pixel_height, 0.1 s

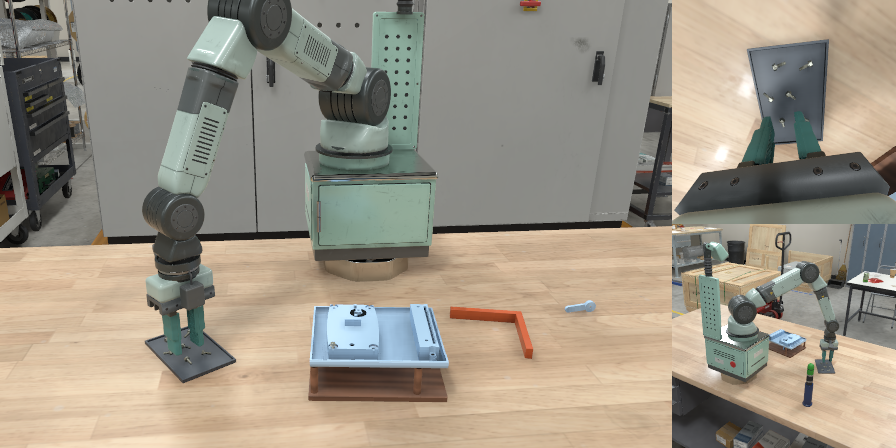R -241 535 873, 1 100 -1, 72 0 69, 30. Camera 573, 0 35 94, 100 -1 0

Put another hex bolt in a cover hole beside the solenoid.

R181340036501505501504
